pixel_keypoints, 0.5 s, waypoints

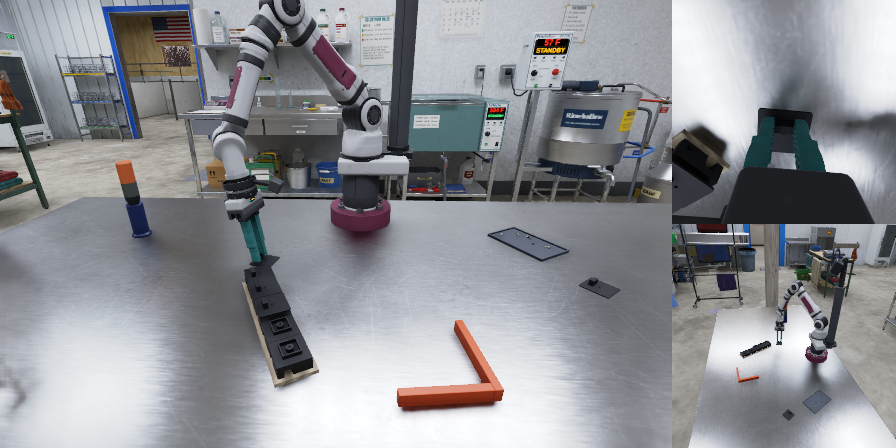R -172 66 752, 16 92 36, 32 -39 86, 17. Camera 1137, -1 -92 -40

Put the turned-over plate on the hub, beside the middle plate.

R408454484419536489426527482
